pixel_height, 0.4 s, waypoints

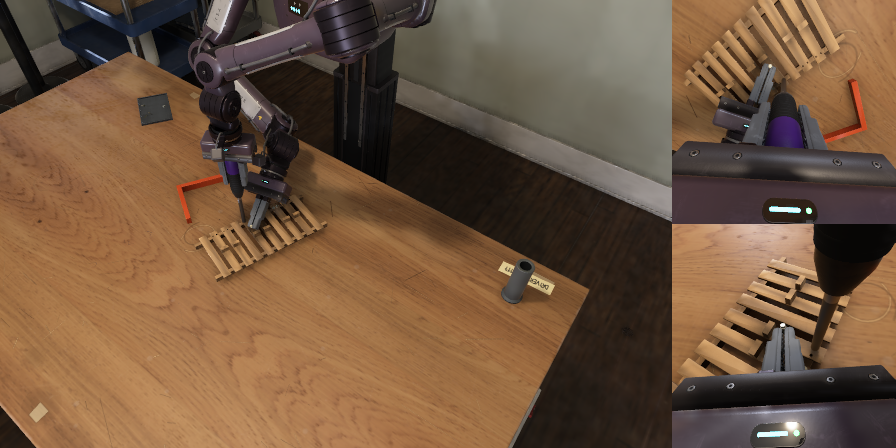R -197 934 830, -33 57 -75, -91 0 40, 2. L -227 799 848, 0 100 -1, -99 0 12, 31. Base. Camera 964, 1 75 66, 100 -1 0

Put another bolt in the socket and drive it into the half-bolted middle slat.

R253223026501500500498 L235179162501500500469 B500500500
